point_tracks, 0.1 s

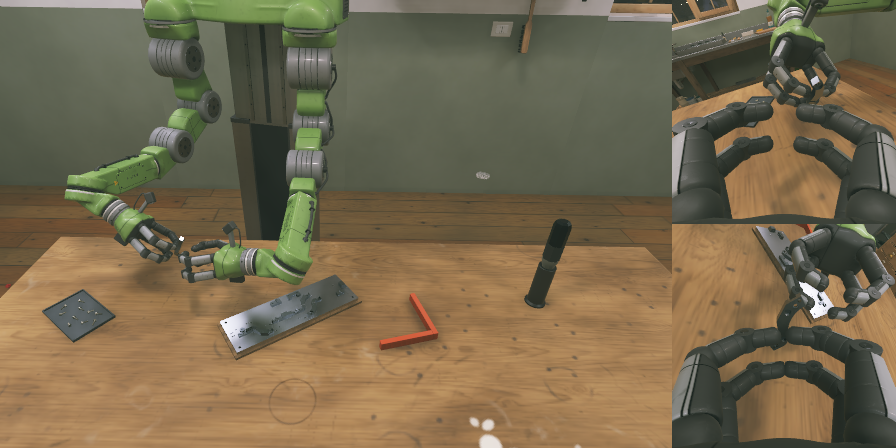R -388 73 1000, 79 61 7, 1 9 -100, 3, tips 18 -10 131, 18 10 131, -18 6 129, -18 -6 129. L -335 79 949, -95 -1 30, 29 -30 91, 19, tips 18 18 131, 18 -18 131, -18 -18 131, -18 18 131. Base. Camera 717, 1 -84 -55
0: (131.3, 223.3, 0.992)
1: (174.6, 252.9, 1.012)
2: (170.9, 254.5, 0.988)
3: (0.018, -0.010, 0.131)
4: (0.018, 0.010, 0.131)
5: (-0.018, 0.006, 0.129)
6: (-0.018, -0.006, 0.129)
10: (233.8, 260.1, 0.913)
11: (192.4, 254.8, 0.967)
12: (181.9, 261.3, 0.932)
13: (0.018, 0.018, 0.131)
14: (0.018, -0.018, 0.131)
15: (-0.018, -0.018, 0.131)
16: (-0.018, 0.018, 0.131)
base: (0.000, 0.000, 0.000)

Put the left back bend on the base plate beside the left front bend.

0: (128.7, 227.5, 0.989)
1: (173.8, 253.3, 0.998)
2: (169.7, 255.1, 0.978)
3: (0.018, -0.006, 0.128)
4: (0.018, 0.003, 0.128)
5: (-0.018, 0.002, 0.127)
6: (-0.018, -0.002, 0.127)
10: (228.0, 260.2, 0.919)
11: (186.4, 253.4, 0.970)
12: (175.8, 259.7, 0.935)
13: (0.018, 0.017, 0.131)
14: (0.018, -0.017, 0.131)
16: (-0.018, 0.017, 0.131)
